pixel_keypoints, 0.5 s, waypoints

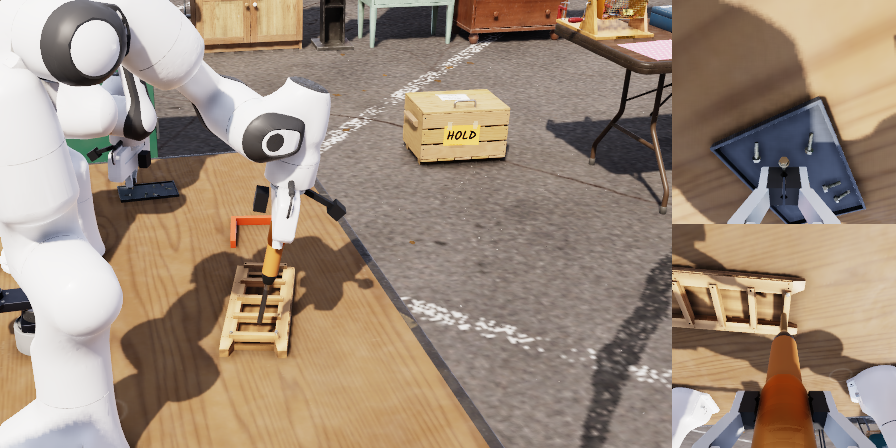R -103 19 1578, -21 88 43, 7 45 -89, 34. L -528 -111 2296, -2 90 43, 15 -42 89, 2. Camera 940, 2 -90 -43

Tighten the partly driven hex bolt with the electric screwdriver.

R437423499437513490437521509 L292369500297433498295436501
